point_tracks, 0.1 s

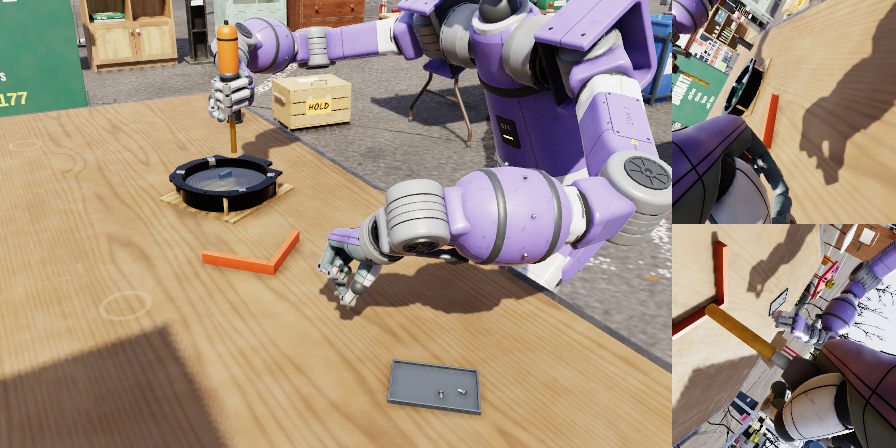R -223 -202 1028, -54 52 -66, 83 43 -35, 0, tips 36 65 102, 20 36 71, 5 33 72, -9 29 68. L 2 104 844, -39 83 39, 26 51 -82, 0, tips 18 -39 106, 19 -52 108, 7 -44 69, -10 -41 62. Base. Camera 531, 2 -89 -45
0: (249.9, 81.2, 1.107)
1: (201.3, 103.9, 1.031)
2: (210.1, 108.1, 1.024)
3: (0.036, 0.065, 0.102)
4: (0.020, 0.036, 0.071)
5: (0.005, 0.033, 0.072)
6: (-0.009, 0.029, 0.068)
10: (371.5, 226.4, 0.797)
11: (338.2, 300.9, 0.836)
12: (334.5, 292.3, 0.852)
13: (0.018, -0.039, 0.106)
14: (0.019, -0.052, 0.108)
15: (0.007, -0.044, 0.069)
16: (-0.010, -0.041, 0.062)
base: (0.000, 0.000, 0.000)

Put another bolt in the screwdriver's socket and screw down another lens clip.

0: (255.8, 76.8, 1.059)
1: (206.7, 100.9, 0.981)
2: (216.2, 105.1, 0.975)
3: (0.034, 0.072, 0.098)
4: (0.020, 0.043, 0.053)
5: (0.006, 0.043, 0.058)
6: (-0.009, 0.040, 0.051)
10: (362.8, 215.9, 0.825)
11: (319.3, 282.8, 0.863)
12: (317.4, 274.5, 0.879)
13: (0.018, -0.040, 0.105)
14: (0.019, -0.051, 0.107)
15: (0.006, -0.044, 0.070)
16: (-0.010, -0.040, 0.062)
